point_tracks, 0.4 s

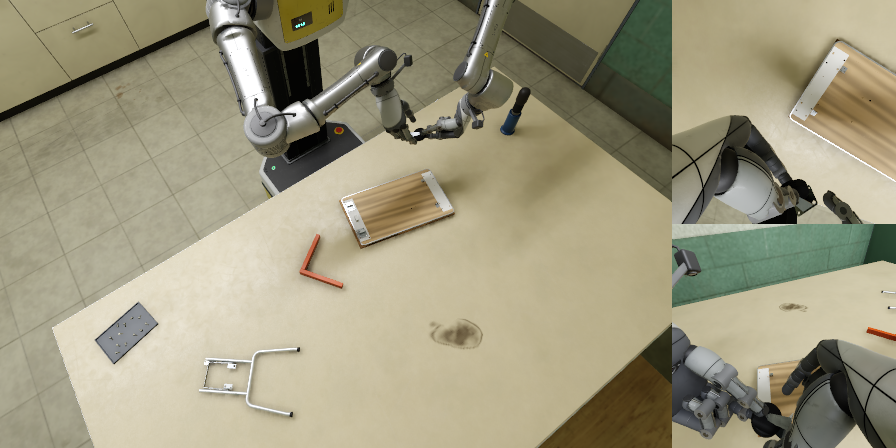R 224 -273 1199, 61 25 75, -5 96 -28, 36, tips 13 15 134, 16 86 136, 7 47 80, -11 44 71. L 264 -266 1213, -88 12 47, -48 -27 -83, 0, tips 17 -42 134, 17 -62 135, 7 -48 68, -11 -47 60. Base. Camera 1894, -5 -47 -88
0: (391.6, 110.0, 1.109)
1: (412.5, 120.3, 1.207)
2: (412.6, 137.5, 1.192)
3: (0.013, 0.015, 0.134)
4: (0.016, 0.086, 0.136)
5: (0.007, 0.047, 0.080)
6: (-0.011, 0.044, 0.071)
10: (467.1, 122.5, 1.157)
11: (424.0, 130.6, 1.204)
12: (426.1, 133.7, 1.221)
13: (0.017, -0.042, 0.134)
14: (0.017, -0.062, 0.135)
15: (0.007, -0.048, 0.068)
16: (-0.011, -0.047, 0.060)
base: (0.000, 0.000, 0.000)

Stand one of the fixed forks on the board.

0: (386.9, 105.2, 1.080)
1: (406.3, 116.9, 1.182)
2: (406.8, 134.4, 1.166)
3: (0.012, 0.015, 0.134)
10: (471.0, 132.2, 1.140)
11: (428.5, 140.3, 1.201)
12: (431.2, 143.8, 1.216)
13: (0.016, -0.069, 0.122)
14: (0.023, -0.035, 0.122)
